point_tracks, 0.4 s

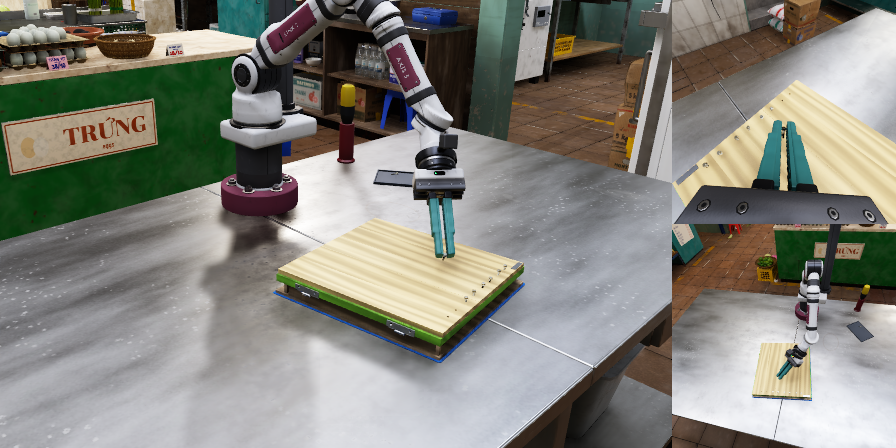R 173 40 1071, 2 90 -43, -100 1 -2, 6. Camera 559, 2 -92 -40
0: (437.3, 182.2, 1.123)
1: (451.9, 248.2, 1.071)
2: (435.5, 248.5, 1.070)

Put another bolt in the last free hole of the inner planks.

0: (447.2, 218.7, 1.093)
1: (461.2, 277.5, 1.012)
2: (447.6, 277.5, 1.013)
